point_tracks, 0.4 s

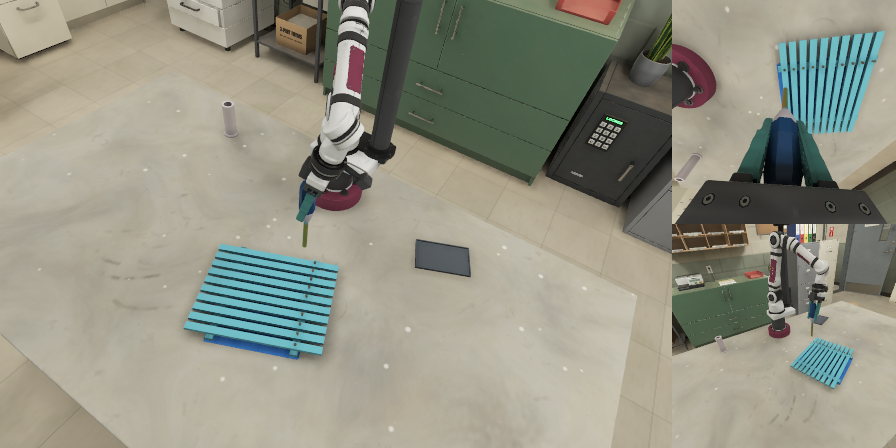R -67 -32 929, -33 55 77, -34 69 -64, 34. Camera 902, 9 -65 -75
0: (321.0, 173.4, 0.837)
1: (308.9, 200.4, 0.946)
2: (299.4, 216.7, 0.911)

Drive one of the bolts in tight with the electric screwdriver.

0: (334.0, 182.1, 0.854)
1: (317.6, 213.7, 0.951)
2: (315.3, 220.1, 0.938)
